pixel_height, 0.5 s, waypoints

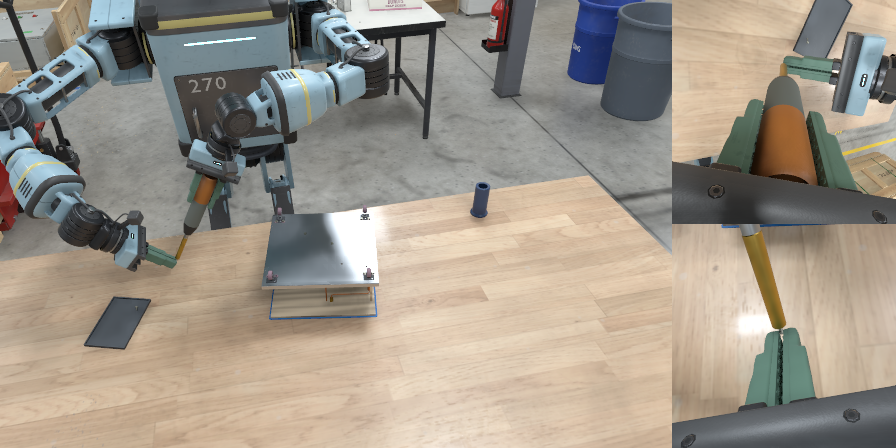R -417 817 911, 69 70 19, 27 -1 -96, 2. L -318 662 936, -47 87 -14, -87 -49 -9, 34. Base. Camera 927, -2 62 78, 100 4 0

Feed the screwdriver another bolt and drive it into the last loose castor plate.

R169260110500500500499 L199197267462569489467 B500500500
